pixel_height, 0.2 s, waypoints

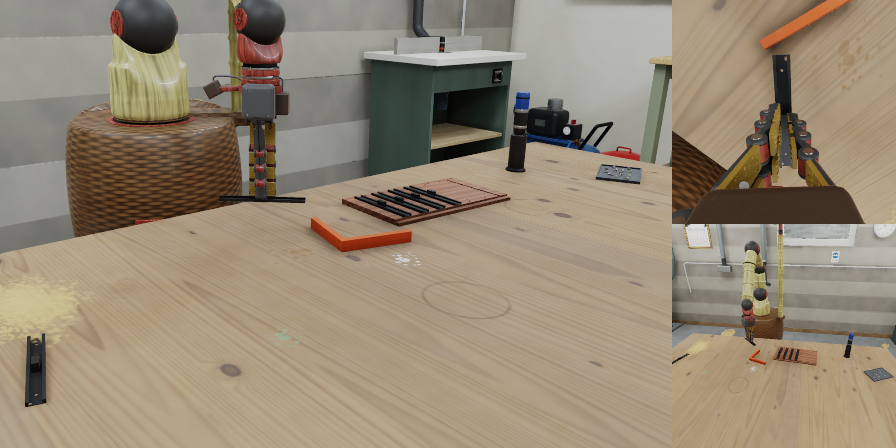R -124 308 1112, -1 100 -1, -1 -1 -100, 7. Base. Camera 389, 0 32 95, 100 -2 0

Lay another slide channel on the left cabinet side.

R286182081501513499498 B500500500
